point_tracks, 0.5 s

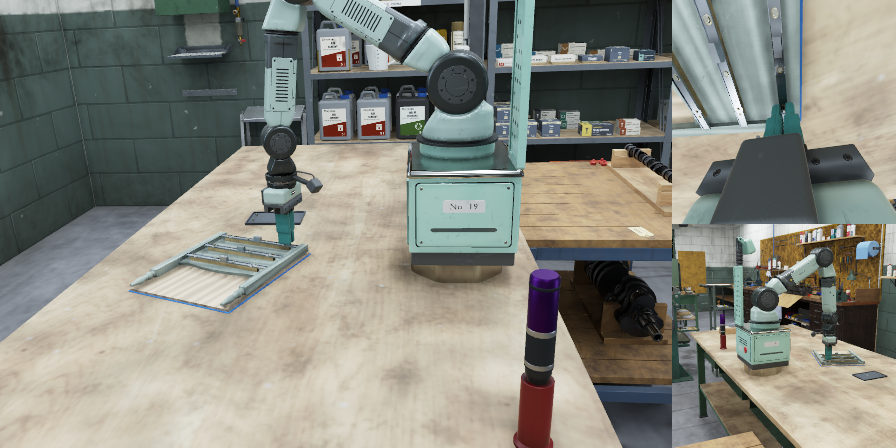R -112 31 1375, 5 94 34, 36 -33 87, 6. Camera 1284, -5 -94 -33
0: (281.2, 185.5, 1.335)
1: (282.8, 238.6, 1.363)
2: (287.9, 234.5, 1.386)

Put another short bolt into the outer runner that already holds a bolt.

0: (281.1, 182.9, 1.334)
1: (282.8, 236.1, 1.362)
2: (287.7, 232.0, 1.386)
